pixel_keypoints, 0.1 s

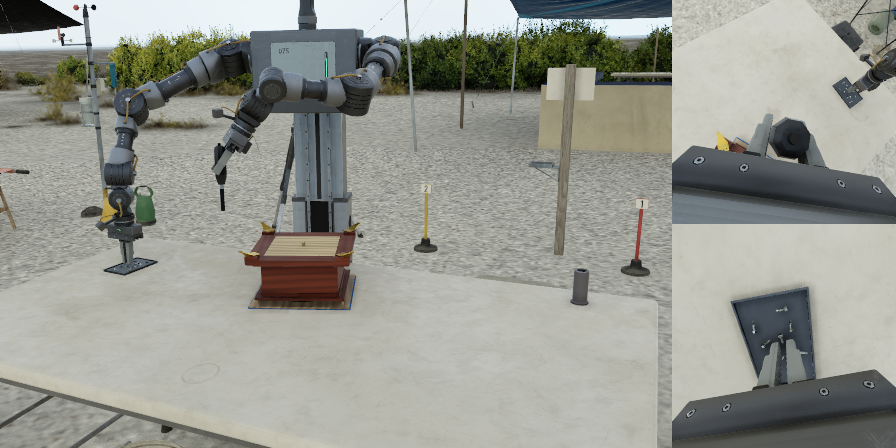R -685 116 2230, 2 97 26, -89 -10 44, 9. L -333 -155 1897, -54 84 6, -25 -24 94, 31. Base. Camera 698, -2 -97 -26

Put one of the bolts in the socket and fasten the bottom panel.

R289501500298554499288551501 L404362500381415492382416508
